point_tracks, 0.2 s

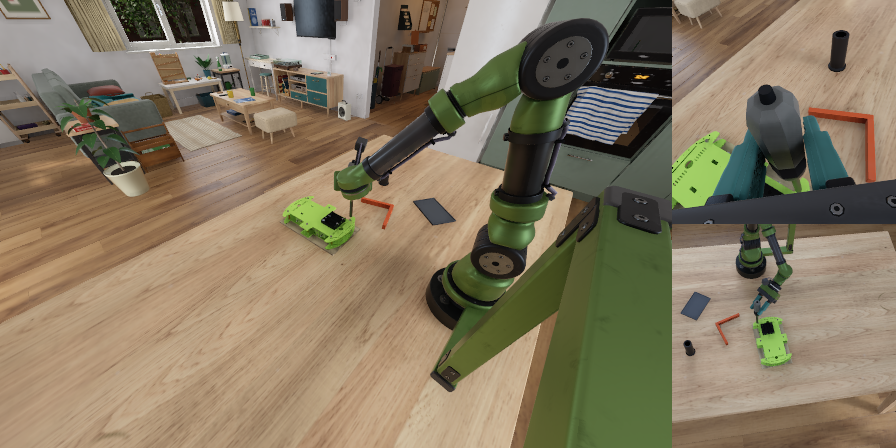R 50 -131 670, 6 -21 97, 100 3 -6, 36. Camera 553, 0 -74 -67
0: (352.1, 180.2, 0.553)
1: (342.2, 179.0, 0.672)
2: (361.0, 179.3, 0.668)

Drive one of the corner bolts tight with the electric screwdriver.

0: (351.9, 182.2, 0.552)
1: (348.0, 180.6, 0.670)
2: (354.7, 180.7, 0.669)
